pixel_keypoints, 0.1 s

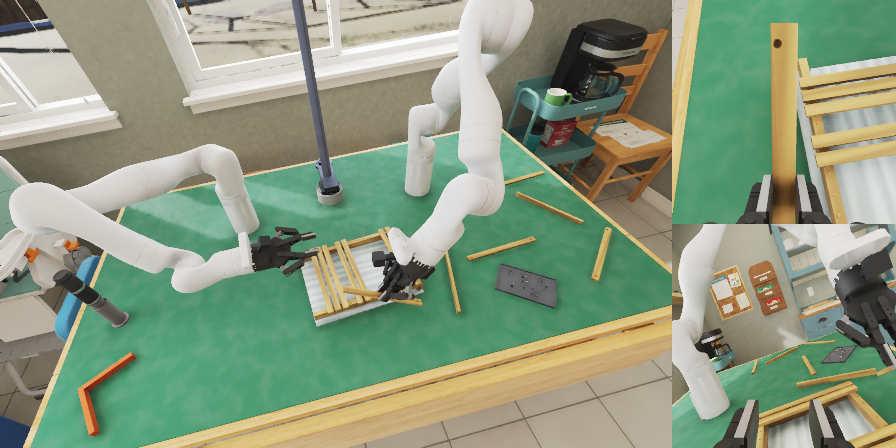R -72 54 804, 97 -23 8, 24 88 -40, 37. L 121 161 741, -43 69 58, -13 -68 72, 15. Camera 795, -10 -69 -72

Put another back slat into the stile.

R440542517482513514486542518 L580532521542571493545581508
